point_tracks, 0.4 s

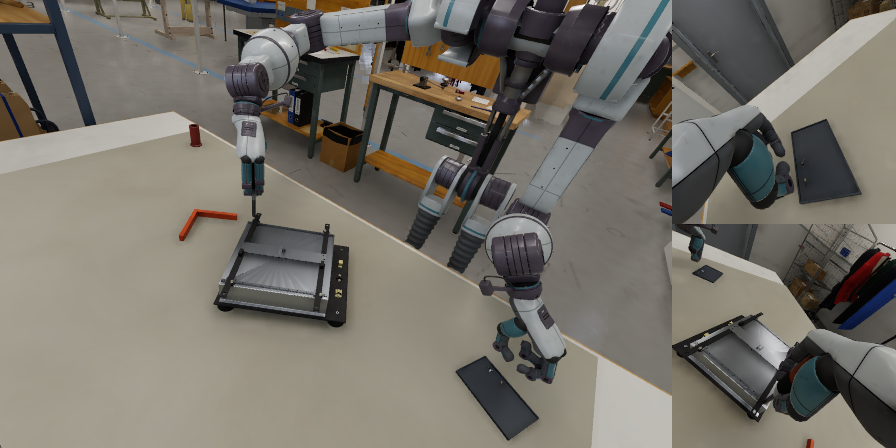R -212 -102 826, -14 77 62, 12 63 -76, 21, tips 21 35 153, 33 76 154, 8 78 154. L 386 304 690, -15 79 59, -64 -54 55, 1, tips 24 -42 133, 27 -74 135, 9 -54 92. Base. Camera 652, 15 -78 -60
0: (252.8, 140.8, 0.752)
1: (254.2, 179.6, 0.842)
2: (253.0, 188.2, 0.810)
3: (0.021, 0.035, 0.153)
4: (0.033, 0.076, 0.154)
5: (0.008, 0.078, 0.154)
10: (542.5, 330.5, 0.619)
11: (507.9, 359.3, 0.696)
12: (517.2, 366.9, 0.684)
13: (0.024, -0.042, 0.133)
14: (0.027, -0.074, 0.135)
15: (0.009, -0.054, 0.092)
base: (0.000, 0.000, 0.000)

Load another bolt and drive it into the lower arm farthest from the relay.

0: (252.5, 141.3, 0.750)
1: (253.8, 181.6, 0.835)
2: (253.0, 187.2, 0.814)
3: (0.022, 0.060, 0.145)
4: (0.032, 0.067, 0.151)
5: (0.008, 0.066, 0.149)
10: (542.3, 330.5, 0.619)
11: (507.8, 359.2, 0.696)
12: (517.0, 366.8, 0.685)
13: (0.025, -0.042, 0.133)
